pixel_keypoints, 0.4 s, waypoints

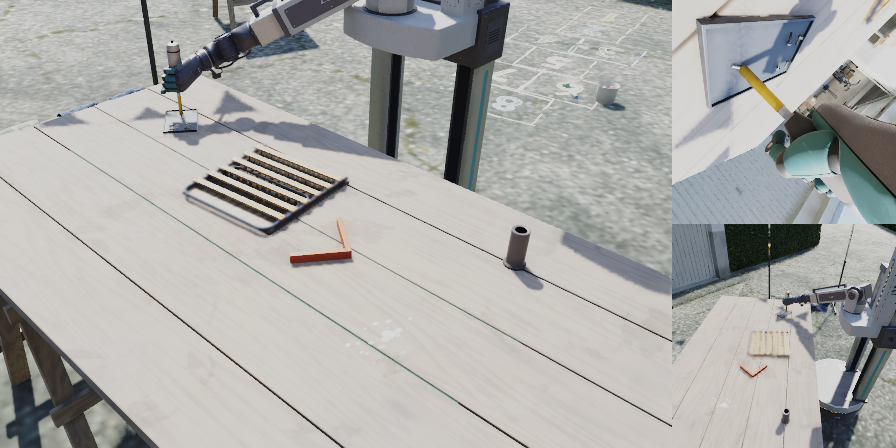R -523 -414 1929, -99 7 10, 0 79 -61, 0, tips 36 65 102, 19 31 73, 6 29 74, -9 26 69, -21 27 69. Base. Camera 853, 1 -83 -56

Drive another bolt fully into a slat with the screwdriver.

R360280505320287496320294496t498503499i502500490m500499499r500503484l503501479
